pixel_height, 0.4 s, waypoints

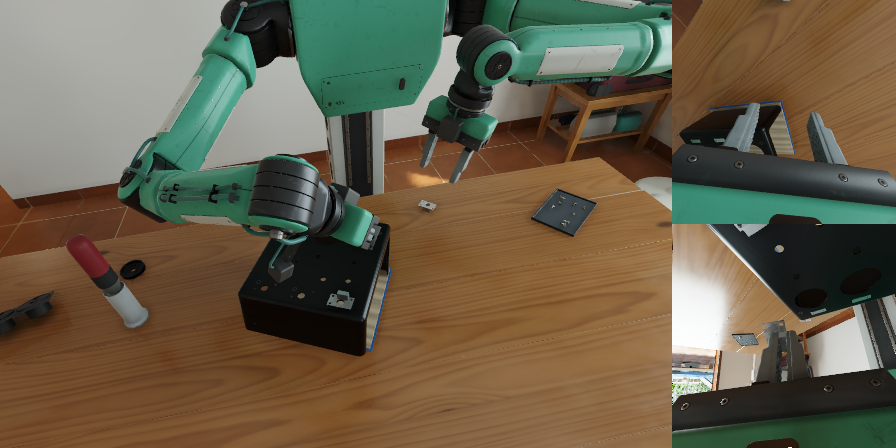R 11 408 426, 43 77 48, -79 6 60, 7. L 166 408 589, -22 97 2, 75 18 -63, 54. Camera 624, -5 67 74, 100 8 0

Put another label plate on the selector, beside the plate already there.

R339249194497544541493 L433176156500496491500
